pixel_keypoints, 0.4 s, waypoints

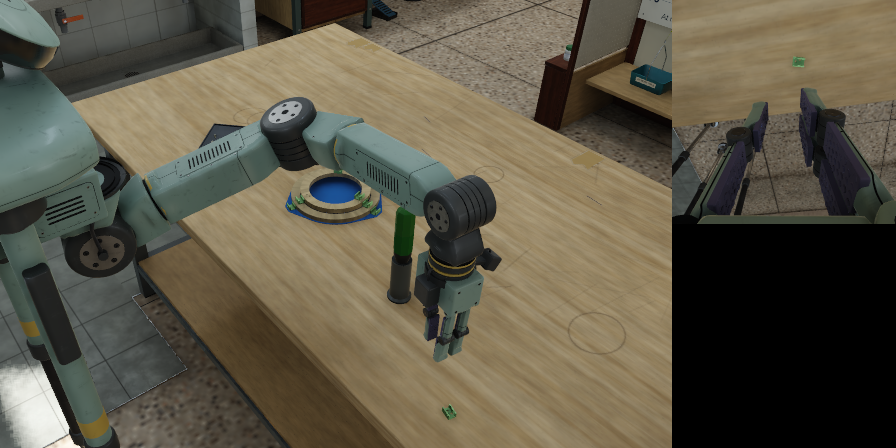R 155 170 997, 0 78 63, 50 55 -67, 29. Base. Camera 927, 0 -78 -62

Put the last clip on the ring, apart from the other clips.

R609682560593740555610774555 B500500500
